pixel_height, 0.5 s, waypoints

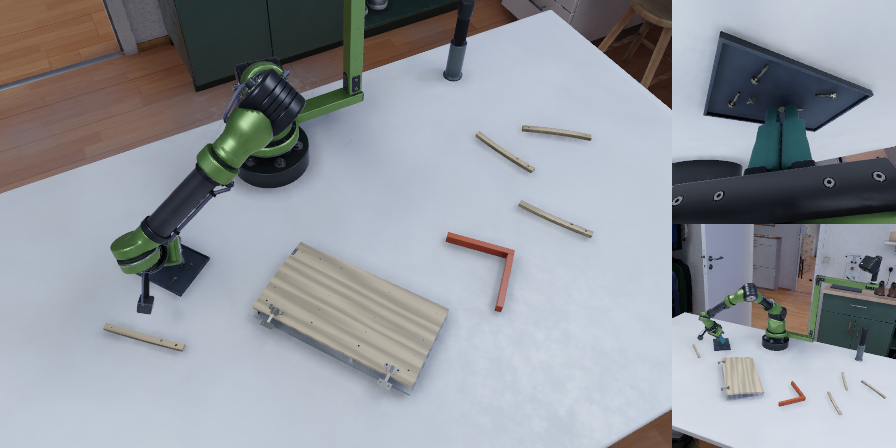R -331 937 608, -9 85 52, -98 0 -17, 6. Camera 967, 0 81 59, 100 0 0

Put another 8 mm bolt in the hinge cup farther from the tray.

R163257023500483500494
